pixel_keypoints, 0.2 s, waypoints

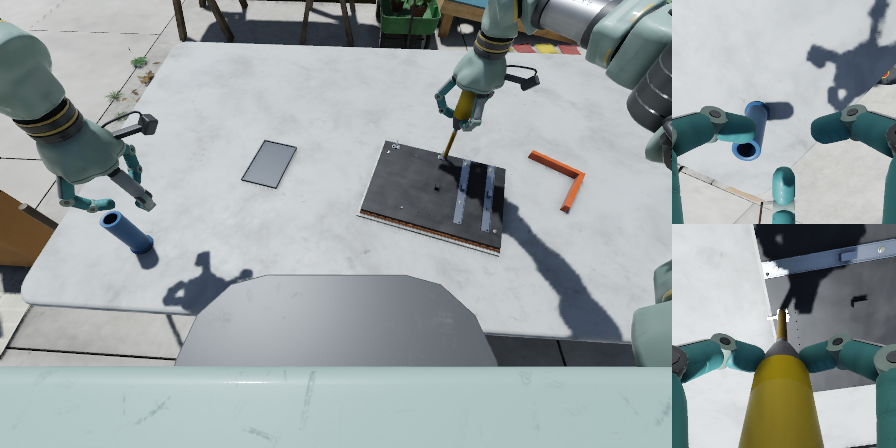R 275 -231 652, 0 53 85, -85 44 -28, 28, tips 0 -24 131, 18 10 132, -19 10 132. L -344 -43 493, 0 52 85, 88 40 -24, 44, tips 0 30 132, 26 -15 133, -26 -15 133. Base. Head 0 59. Camera 1340, 0 -52 -86

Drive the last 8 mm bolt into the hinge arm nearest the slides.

R643269506626343502616351509t499521486i479489484m525482475 L242381500309471501284451499t500500500i500500500m501500500 B500500500 E500500
